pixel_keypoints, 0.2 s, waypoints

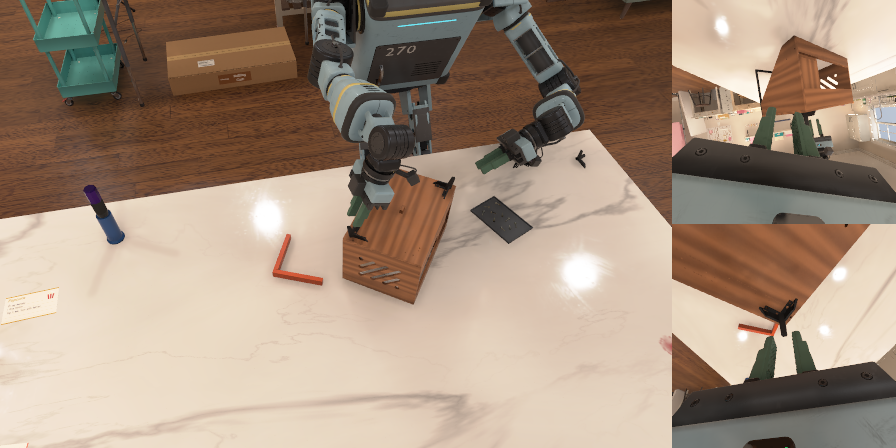R 44 -17 1131, -32 70 64, 35 71 -61, 23. L 389 -152 1325, -85 51 15, 14 48 -87, 24. Base. Camera 1082, -1 -65 -76

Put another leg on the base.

R538427500515476500522497500 L692364508655409519652402521 B500500500
